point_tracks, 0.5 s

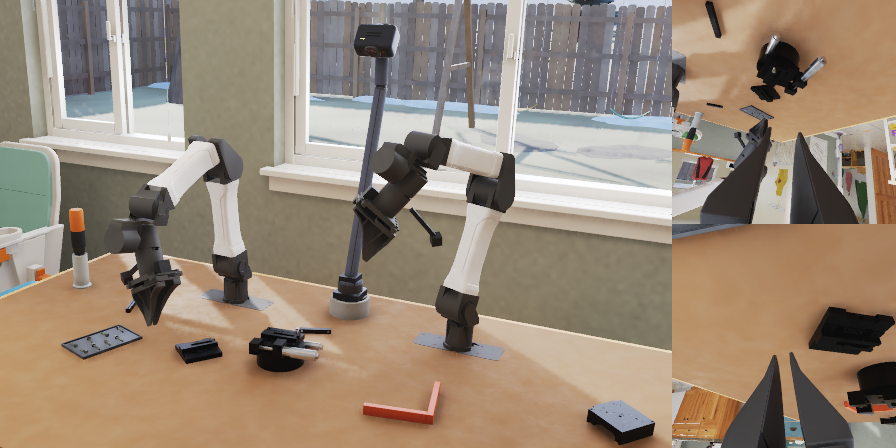R -401 209 1564, 25 96 -14, 66 -6 75, 12. L 65 62 1471, -67 71 24, -3 29 -96, 24. Camera 728, 2 -96 -28
0: (138.5, 265.9, 1.581)
1: (144.1, 320.5, 1.552)
2: (156.6, 318.0, 1.576)
10: (407.6, 211.5, 1.442)
11: (367.1, 256.8, 1.450)
12: (366.8, 249.6, 1.492)

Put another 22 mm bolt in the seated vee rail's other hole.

0: (85.4, 268.6, 1.590)
1: (97.1, 321.7, 1.568)
2: (109.9, 317.6, 1.592)
10: (407.6, 211.5, 1.442)
11: (367.0, 256.8, 1.450)
12: (366.7, 249.6, 1.492)
